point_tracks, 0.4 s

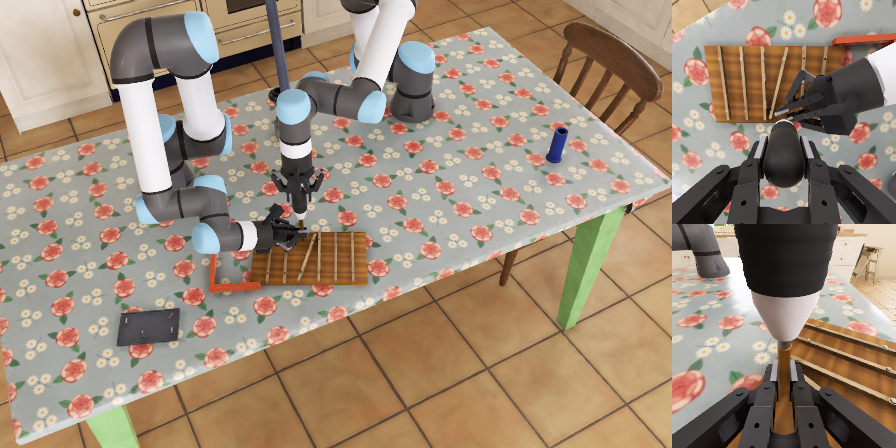R -101 22 1803, 81 -5 59, 48 64 -60, 9. L -94 -74 1705, 1 71 70, -100 1 0, 35. Camera 2151, -1 -68 -73
0: (259.2, 233.8, 1.732)
1: (295.5, 227.5, 1.811)
2: (300.3, 234.6, 1.794)
10: (295.7, 157.6, 1.621)
11: (287.4, 194.4, 1.705)
12: (309.0, 194.1, 1.705)

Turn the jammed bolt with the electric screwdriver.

0: (261.2, 236.6, 1.725)
1: (296.1, 229.1, 1.808)
2: (300.0, 233.5, 1.796)
10: (295.9, 158.2, 1.621)
11: (289.5, 194.9, 1.705)
12: (307.1, 194.6, 1.705)
